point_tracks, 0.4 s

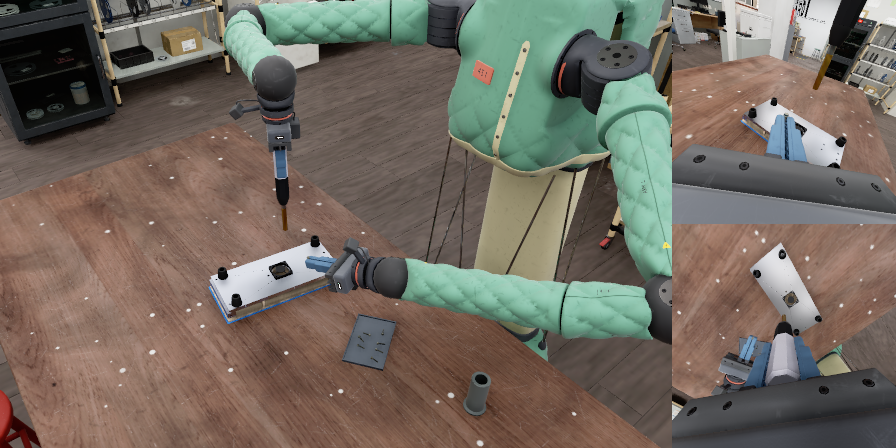R -121 -124 1260, 0 79 62, -14 -61 78, 29. L -53 87 1294, -84 -11 54, 51 -54 67, 2. Base. Camera 1061, 0 -78 -62
0: (276.5, 117.4, 1.186)
1: (280.7, 172.7, 1.241)
2: (279.3, 160.6, 1.279)
10: (357.0, 269.9, 1.229)
11: (314.0, 258.8, 1.301)
12: (308.9, 264.4, 1.287)
base: (0.000, 0.000, 0.000)

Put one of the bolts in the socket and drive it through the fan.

0: (276.3, 117.0, 1.185)
1: (280.4, 171.0, 1.244)
2: (279.3, 161.5, 1.275)
10: (359.0, 273.0, 1.233)
11: (316.4, 259.9, 1.305)
12: (311.5, 265.0, 1.292)
